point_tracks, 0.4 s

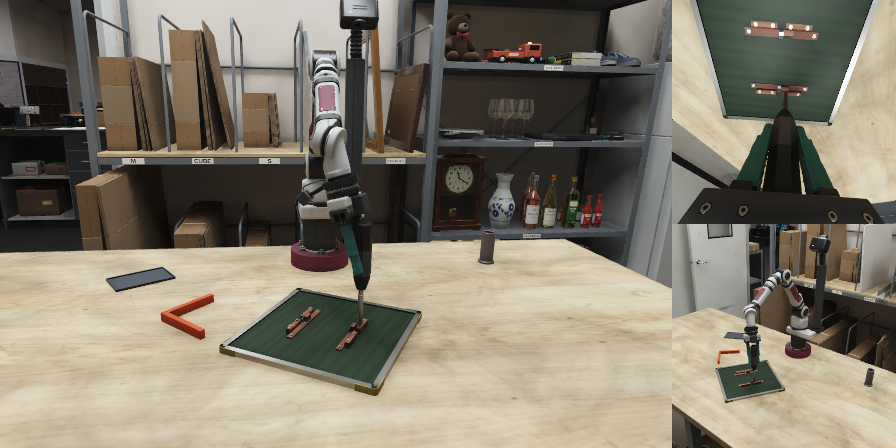R 50 79 877, 25 96 12, 42 -22 88, 33. Camera 1212, 2 -97 -25
0: (345.3, 204.0, 0.862)
1: (355.6, 267.9, 0.854)
2: (365.7, 259.7, 0.900)

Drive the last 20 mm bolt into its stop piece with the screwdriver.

0: (345.4, 205.3, 0.863)
1: (358.7, 266.6, 0.868)
2: (362.8, 263.3, 0.887)
